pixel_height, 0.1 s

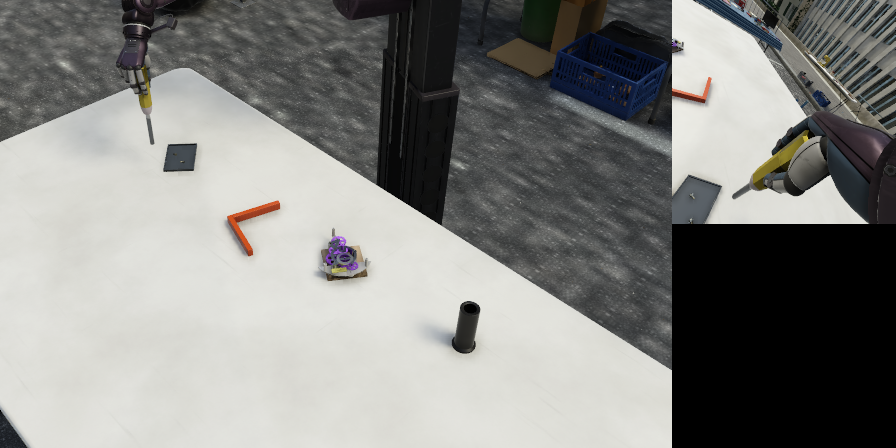R -455 931 1528, 5 99 -13, -15 -12 -98, 21, tips 13 12 104, 20 45 105, 5 47 105, -8 36 47, -18 35 42. Base. Camera 1164, 0 66 75, 100 -1 0

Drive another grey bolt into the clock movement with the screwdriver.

R142088234500500500485t500513498i499497499m499491496r500500500l500499501 B500500500
